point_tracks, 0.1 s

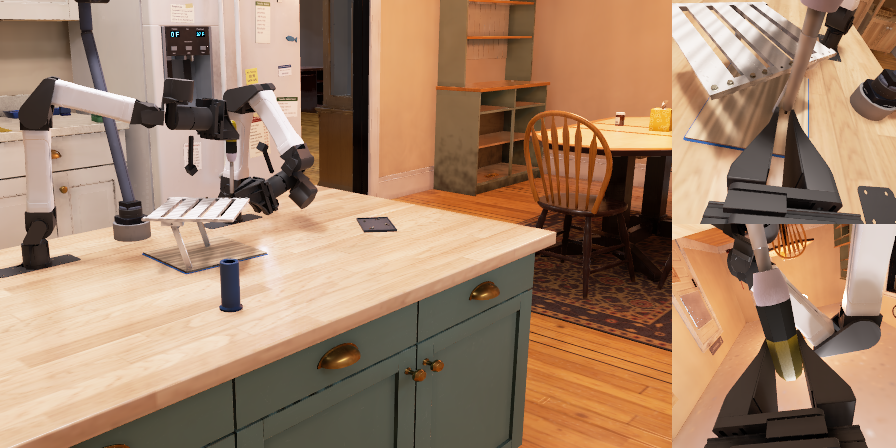R -272 -229 1919, 66 -9 75, -75 -18 64, 27. L -266 -82 1964, -67 48 -56, -70 -17 69, 12. Camera 548, 0 -97 -25
0: (194.1, 135.3, 1.830)
1: (237.0, 136.4, 1.904)
2: (225.1, 134.4, 1.934)
10: (267.9, 172.6, 2.031)
11: (231.7, 191.6, 1.975)
12: (239.1, 193.3, 1.952)

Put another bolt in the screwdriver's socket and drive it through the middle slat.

0: (194.0, 135.0, 1.830)
1: (235.7, 135.8, 1.907)
2: (226.3, 134.3, 1.931)
10: (268.5, 172.2, 2.033)
11: (232.4, 191.2, 1.977)
12: (239.8, 192.9, 1.955)
